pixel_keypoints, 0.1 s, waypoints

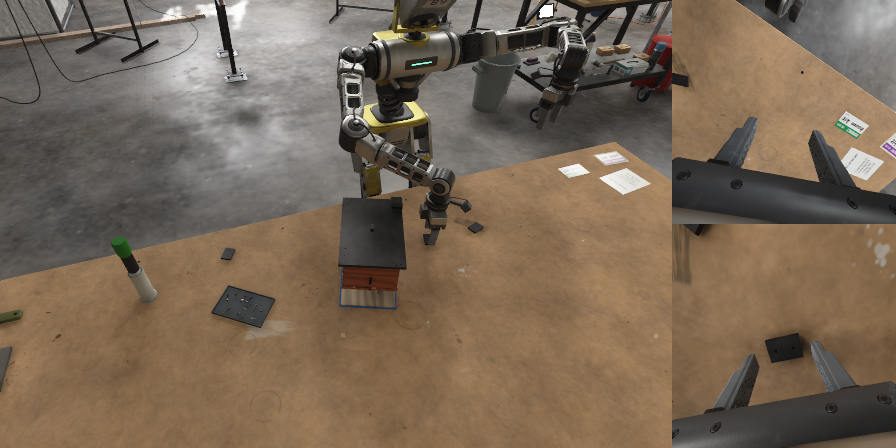R 298 29 1285, 0 71 71, -1 71 -71, 63. L 679 -328 1308, -1 71 71, 80 -42 43, 63. Base. Camera 960, 0 -71 -71

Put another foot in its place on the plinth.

R598477510589504509594533510 L723294500716341500701353500 B500500500
